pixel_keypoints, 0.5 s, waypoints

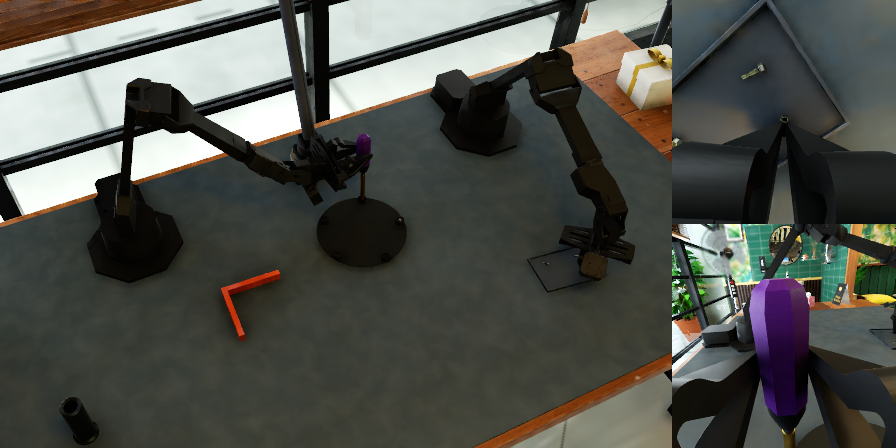R 64 -160 1646, 91 -24 35, 41 70 -59, 30. L 555 102 1621, 0 64 76, 92 30 -25, 2. Camera 1310, 0 -65 -76

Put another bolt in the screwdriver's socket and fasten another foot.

R479410501524386500531403503 L748489491733544491726542488
